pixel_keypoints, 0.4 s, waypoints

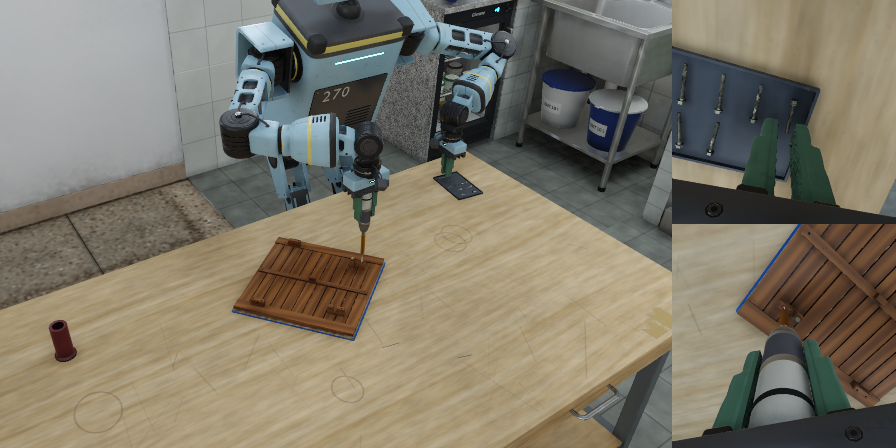R 72 -27 1707, -2 82 57, -82 31 -48, 31. L 365 -175 2216, -2 82 57, -50 -50 71, 12. Base. Camera 1143, 3 -82 -57

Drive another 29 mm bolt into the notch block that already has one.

R529421499531480495524483503 L613372500 B500500500
